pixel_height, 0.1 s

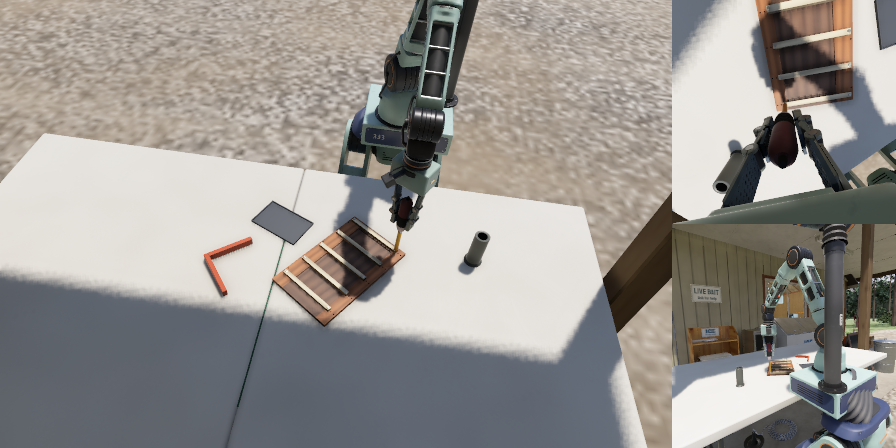R 212 888 812, -2 100 -3, -78 0 62, 30. Base. Camera 1035, 4 75 66, 100 -5 0

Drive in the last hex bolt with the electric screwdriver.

R402219142500500500471 B500500500
